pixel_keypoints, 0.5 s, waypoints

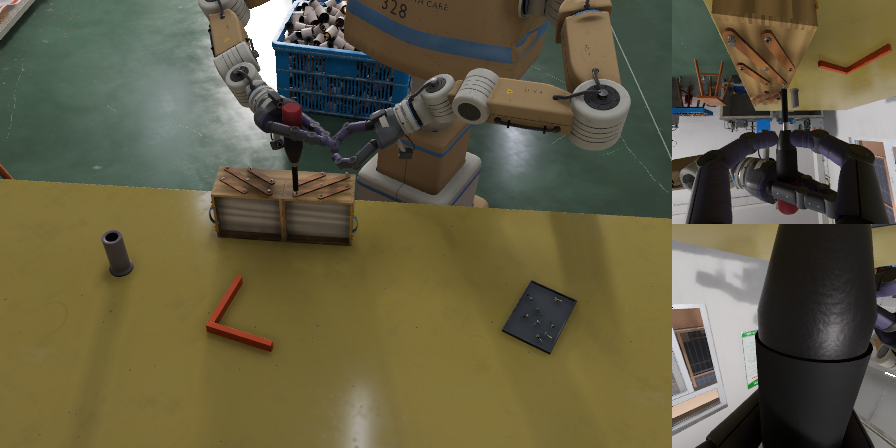R -44 -138 1169, 56 57 -60, 83 -40 39, 0, tips 0 24 143, 0 31 158. L -8 -132 1278, -87 41 28, 10 70 -71, 12, tips 0 14 130, 0 -14 131. Base. Camera 1781, 1 -71 -70

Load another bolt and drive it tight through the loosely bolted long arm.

R440335501469387502479381502t506536462i494438478 L550355500495406498494388502t500500500i500501500 B500500500
